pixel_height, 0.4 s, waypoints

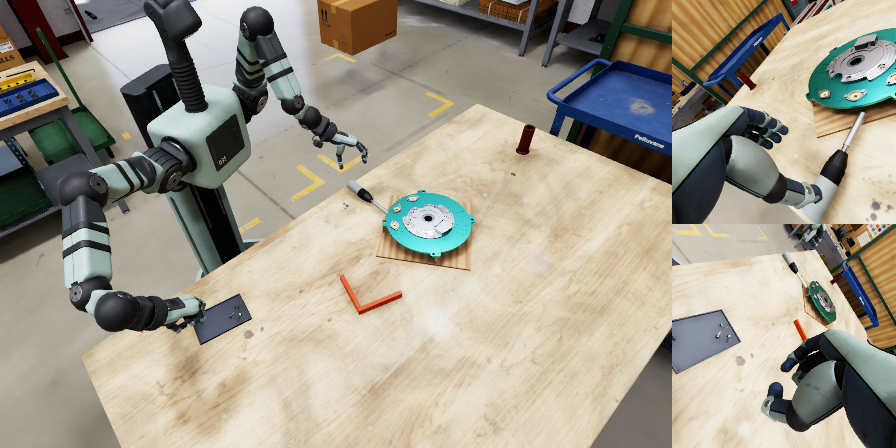R -374 788 475, 0 100 0, 71 0 70, 7, tips 14 25 91, 15 54 92, 6 36 62, -8 34 55. L -4 831 1068, 15 97 -21, -97 11 -21, 64, tips 13 -1 104, 18 -78 105, 4 -78 105, -10 -78 102. Base. Camera 983, -5 72 69, 100 7 0

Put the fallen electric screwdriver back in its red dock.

R191322195t500500500i500501500m500500499r500500500 L358177073487451507501t500500500i500500500m500500500r500500500 B500500500
